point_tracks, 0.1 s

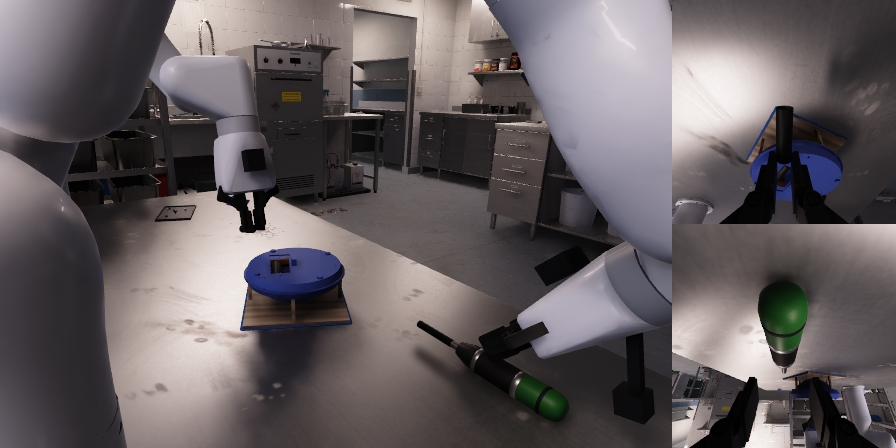R 210 131 477, -39 51 77, -83 17 -53, 52. L -152 -11 747, 14 99 10, 82 -17 55, 14. Camera 343, 1 -95 -30
0: (606.8, 296.9, 0.385)
1: (531.8, 325.5, 0.496)
2: (495.2, 344.8, 0.458)
10: (241.5, 151.2, 0.735)
11: (260.4, 215.3, 0.756)
12: (243.2, 218.3, 0.738)

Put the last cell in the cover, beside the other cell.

0: (607.0, 297.2, 0.385)
1: (531.8, 325.6, 0.496)
2: (495.2, 344.9, 0.458)
10: (256.1, 151.3, 0.701)
11: (269.9, 219.8, 0.710)
12: (258.6, 221.1, 0.702)
